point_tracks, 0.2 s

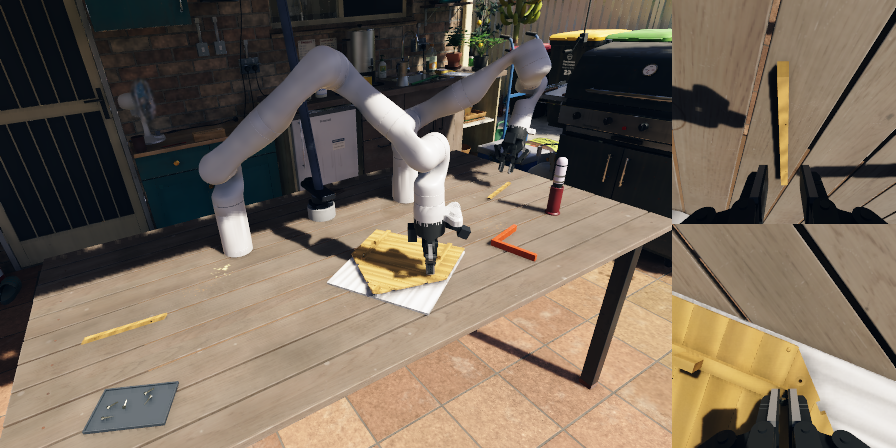R 244 105 1036, 13 85 50, -16 52 -84, 6. L 649 -219 1518, -23 96 15, 72 27 -64, 26. Camera 641, -7 -88 -46
0: (428.5, 224.1, 0.976)
1: (428.9, 260.6, 1.047)
2: (429.3, 266.6, 1.025)
10: (515.0, 134.1, 1.500)
11: (511.7, 166.6, 1.504)
12: (499.7, 164.4, 1.533)

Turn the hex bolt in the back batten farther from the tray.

0: (427.9, 224.5, 0.976)
1: (428.9, 260.9, 1.047)
2: (428.6, 267.0, 1.026)
10: (515.0, 134.1, 1.500)
11: (511.7, 166.6, 1.504)
12: (499.8, 164.4, 1.533)
